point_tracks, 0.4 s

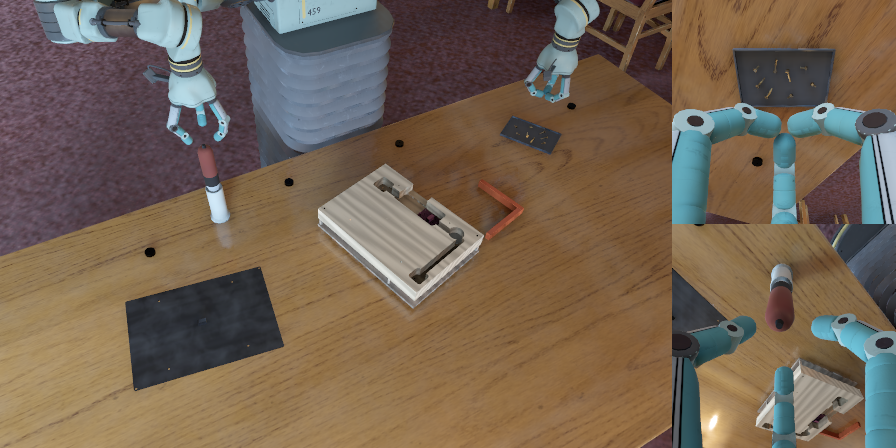R -278 -194 1107, -1 64 77, 75 -50 42, 52, tips 0 -34 147, 29 17 147, -29 17 147. L 546 -334 1394, -1 64 77, -100 -4 2, 7, tips 0 12 132, 10 -6 132, -10 -5 132. Base. Camera 1002, 1 -64 -77
0: (189.7, 81.0, 1.015)
1: (186.4, 137.2, 1.092)
2: (216.1, 122.5, 1.122)
3: (0.000, -0.034, 0.147)
4: (0.029, 0.017, 0.147)
5: (-0.029, 0.017, 0.147)
10: (558.6, 55.1, 1.302)
11: (538.1, 95.4, 1.394)
12: (548.6, 95.7, 1.394)
13: (0.000, 0.012, 0.132)
14: (0.010, -0.006, 0.132)
15: (-0.010, -0.005, 0.132)
base: (0.000, 0.000, 0.000)

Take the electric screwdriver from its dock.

0: (191.2, 88.0, 1.022)
1: (186.4, 143.9, 1.098)
2: (218.5, 127.7, 1.131)
3: (0.000, -0.037, 0.147)
4: (0.032, 0.019, 0.147)
5: (-0.032, 0.018, 0.147)
10: (558.8, 55.1, 1.302)
11: (538.0, 95.4, 1.394)
12: (548.9, 95.8, 1.394)
14: (0.011, -0.006, 0.132)
15: (-0.011, -0.006, 0.132)
